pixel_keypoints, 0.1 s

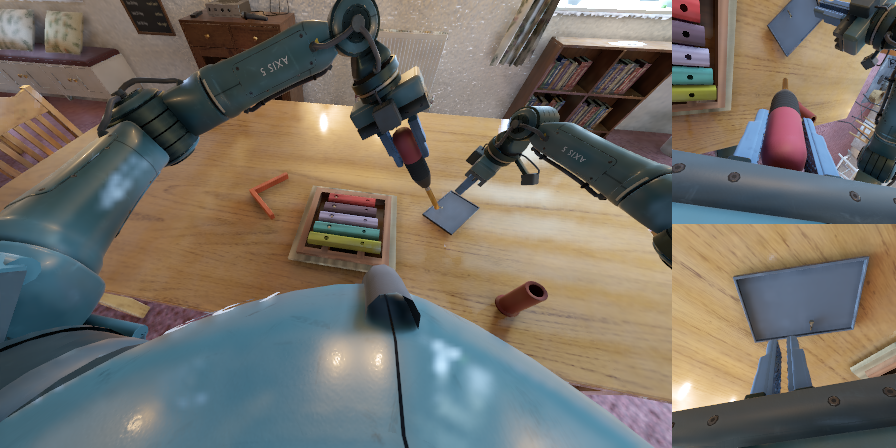R 350 -100 621, -16 47 87, -69 57 -44, 8. L 135 -126 406, 55 62 56, 80 -23 -55, 35. Base. Camera 504, 0 -60 -80

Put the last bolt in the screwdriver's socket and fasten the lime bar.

R658398500628440503621450497 L544301499579391523568398475 B491523500
